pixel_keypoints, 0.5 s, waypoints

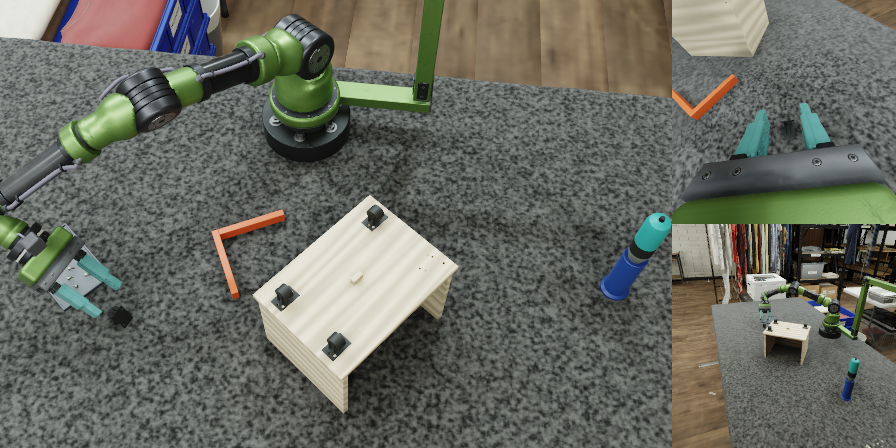R -371 115 1150, 74 61 28, -45 76 -47, 44. Camera 1108, -1 -53 -85

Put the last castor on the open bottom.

R204542518278587516253635517
